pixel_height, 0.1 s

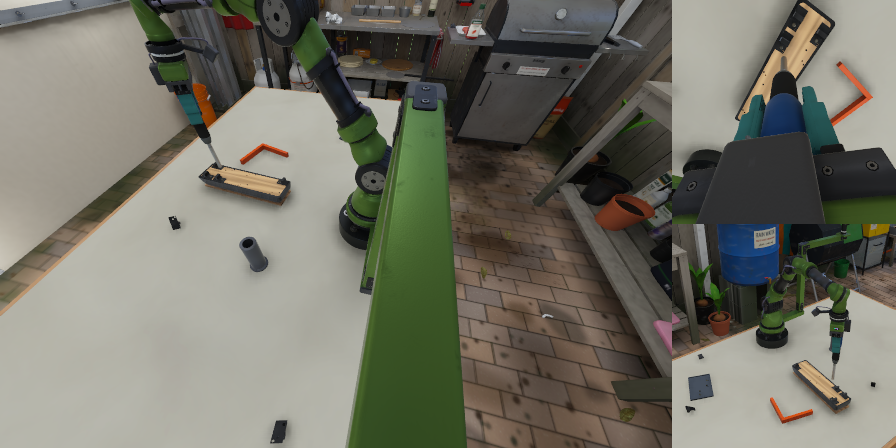R -368 283 587, -4 100 -2, -39 0 92, 37. Camera 540, 0 78 62, 100 0 0

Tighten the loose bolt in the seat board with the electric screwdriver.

R194112247500500501463
